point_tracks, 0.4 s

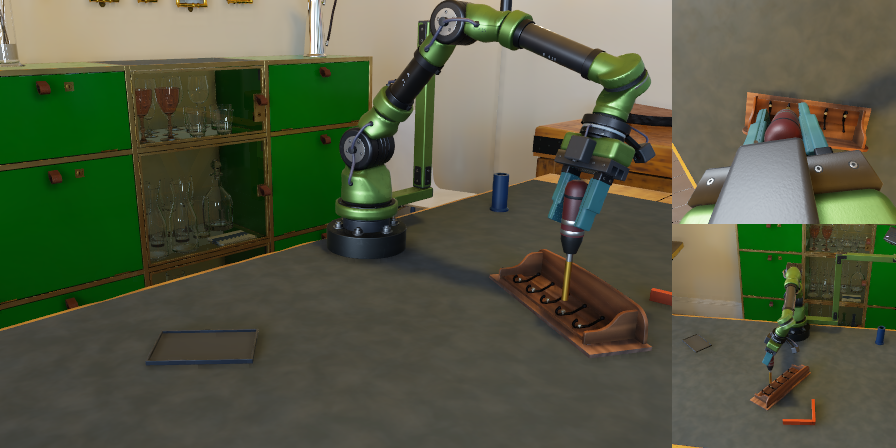R 352 -10 961, -33 94 8, -50 -25 83, 39. Camera 443, 0 -96 -29
0: (598.9, 140.3, 0.951)
1: (585.8, 221.2, 0.936)
2: (554.3, 211.8, 0.985)

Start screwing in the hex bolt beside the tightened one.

0: (599.3, 142.3, 0.952)
1: (583.5, 222.3, 0.942)
2: (557.4, 214.4, 0.982)
